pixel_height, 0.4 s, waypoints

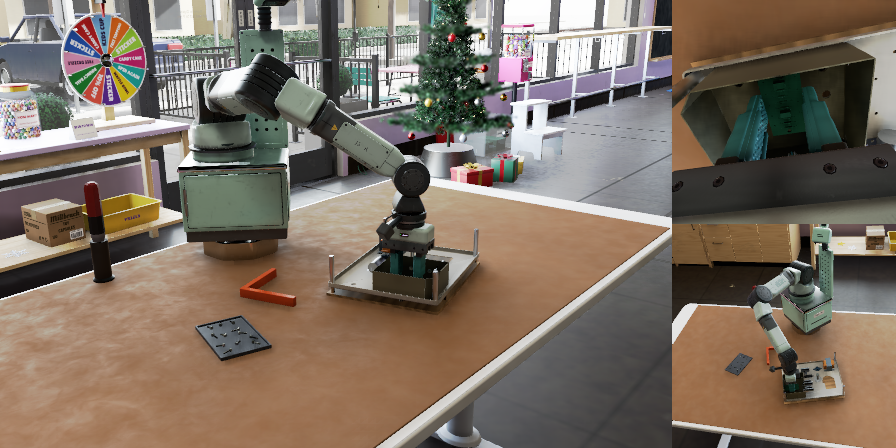R 136 531 1294, -1 100 0, -89 -1 45, 36. Camera 572, -1 30 95, 100 2 0

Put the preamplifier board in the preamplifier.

R406282038500500500497
